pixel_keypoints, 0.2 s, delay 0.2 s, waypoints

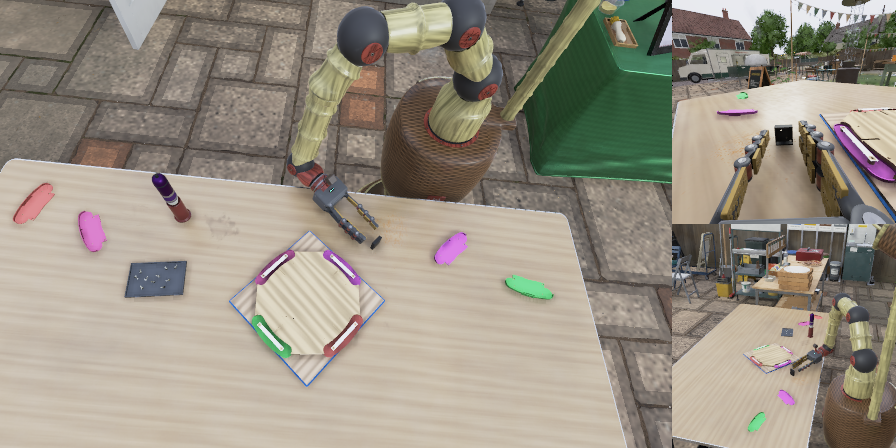R 87 17 1025, 70 71 -8, -69 63 -37, 48. Base. Camera 959, 8 -44 -89

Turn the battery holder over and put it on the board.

R500464500536496500521518500 B500500500
